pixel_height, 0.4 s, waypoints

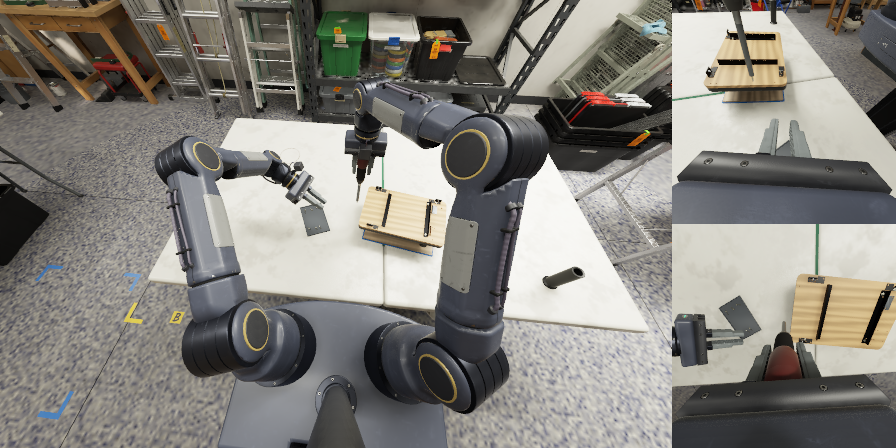R 80 502 506, -1 100 -1, 99 1 -10, 35. L -52 654 489, 77 56 -32, -40 3 -92, 16. Base. Camera 798, 0 85 52, 100 0 0

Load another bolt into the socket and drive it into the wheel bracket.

R380155297500500500466 L313201105531527555500 B500500500
